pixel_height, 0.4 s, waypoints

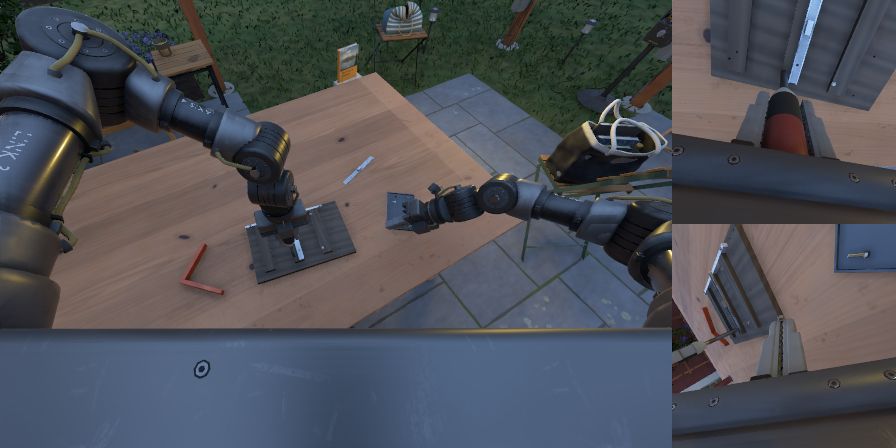R 161 657 376, -70 71 12, 71 70 1, 2. L -125 600 307, -1 100 0, 94 1 34, 32. Base. Head 0 60. Camera 750, 0 87 50, 100 0 0

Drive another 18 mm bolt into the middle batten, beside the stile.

R389229107540469516498 L288237145500500499479 B500500500 E501500
